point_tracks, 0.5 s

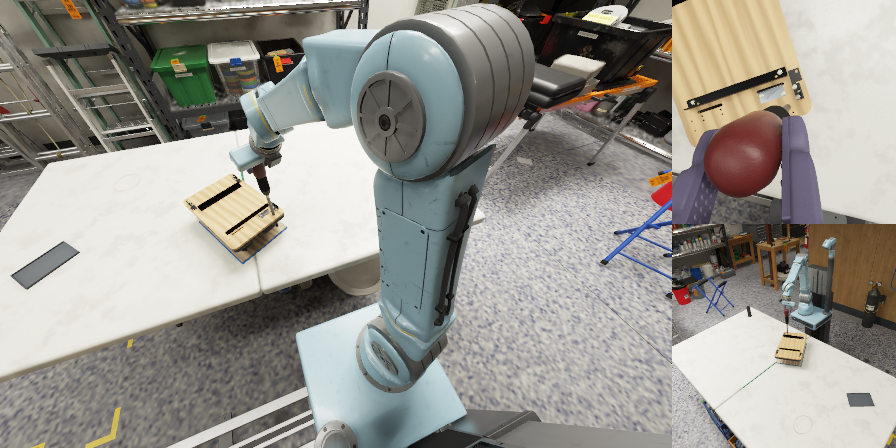R -190 -160 584, -35 21 91, 74 -53 41, 34. Base. Camera 654, 0 -62 -78
0: (265.4, 135.4, 0.474)
1: (253.0, 166.1, 0.573)
2: (271.2, 157.3, 0.595)
base: (0.000, 0.000, 0.000)

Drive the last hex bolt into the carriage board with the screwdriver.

0: (263.2, 136.2, 0.471)
1: (254.4, 165.0, 0.574)
2: (270.5, 158.2, 0.591)
